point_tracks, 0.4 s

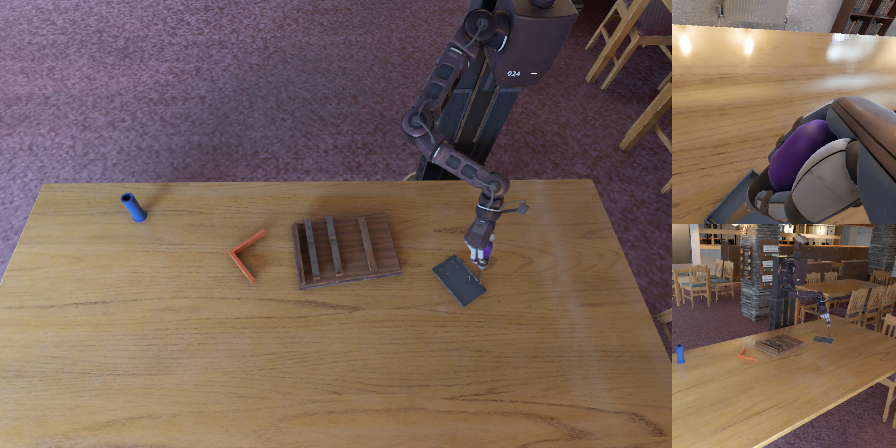R 409 89 1145, 31 70 64, -68 63 -37, 22, tips 13 21 104, 19 54 105, 6 57 104, -8 36 47, -18 35 43. Base. Camera 1180, 2 -52 -85
0: (480.2, 224.9, 1.068)
1: (487.9, 250.4, 1.153)
2: (479.6, 260.4, 1.138)
3: (0.013, 0.021, 0.104)
4: (0.019, 0.054, 0.105)
5: (0.006, 0.057, 0.104)
6: (-0.008, 0.036, 0.047)
7: (-0.018, 0.035, 0.043)
base: (0.000, 0.000, 0.000)

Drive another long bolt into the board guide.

0: (458.6, 216.9, 1.107)
1: (474.8, 247.2, 1.167)
2: (467.7, 252.9, 1.161)
3: (0.013, 0.038, 0.100)
4: (0.019, 0.049, 0.104)
5: (0.005, 0.046, 0.100)
7: (-0.018, 0.034, 0.043)
